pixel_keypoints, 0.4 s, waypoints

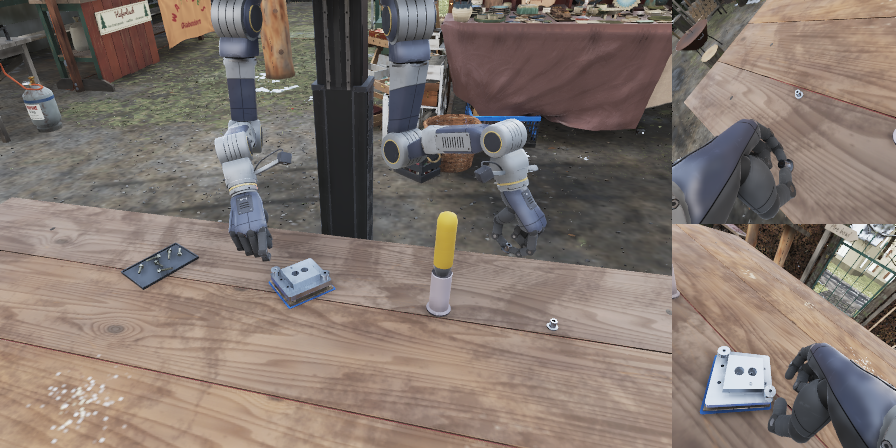R -142 65 1002, 25 85 47, 8 47 -88, 16, tips 18 25 106, 17 69 108, 7 44 74, -10 40 66, -21 39 59. L 362 56 994, -20 78 59, -70 -53 47, 1, tips 17 -34 106, 19 -56 108, 6 -44 64, -10 -42 57, -21 -41 52. Base. Camera 662, -4 -84 -54

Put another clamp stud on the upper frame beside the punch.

R386462524426519504423531496t500500500i500500500m500500500r500500500l500501499 L640454526598501521601509528t500497499i501503497r500501501l500501500 B500500500
